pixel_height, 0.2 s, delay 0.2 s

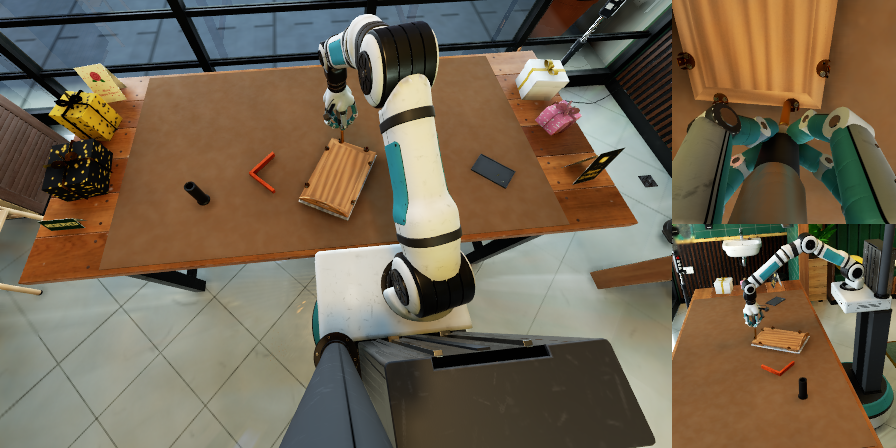R 21 705 697, 11 99 -2, -26 5 97, 20, tips 0 -22 143, 17 -6 141, 10 12 140, -10 13 141, -18 -7 142. Base. Camera 836, 0 93 38, 100 0 0

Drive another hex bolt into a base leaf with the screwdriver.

R340122129500500499485t499520487i479508486m488487488r509480485l527501481 B500500500
